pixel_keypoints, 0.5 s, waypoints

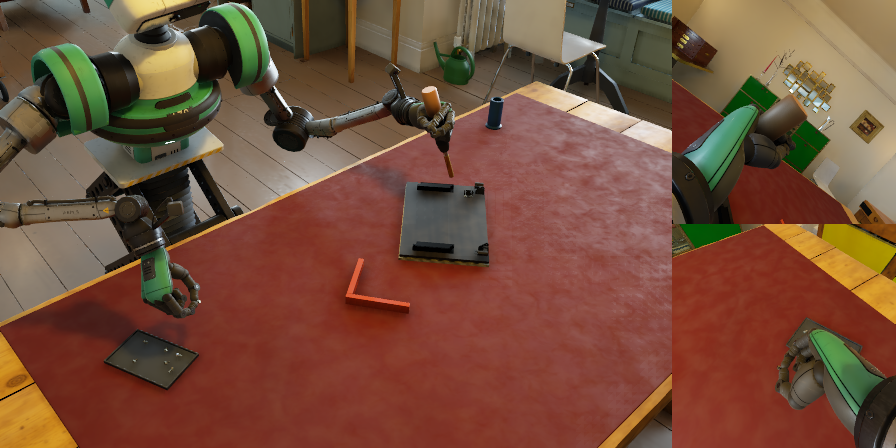R -267 158 1329, 59 56 58, -14 78 -61, 0, tips 17 38 106, 19 51 108, 7 43 70, -10 41 62, -21 40 56. L 205 -199 1459, -18 58 -80, -93 16 32, 0, tips 14 -47 121, 23 -44 123, 5 -46 123, -9 -34 66, -21 -35 66. Base. Camera 1720, 0 -82 -58

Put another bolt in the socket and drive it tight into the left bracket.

R369571498421570504424582505t500501499i500498499m500500500r500500500l500500500 L575308392541343398550345394t503480490i494513493m500511493r500497494l500496493 B500500500
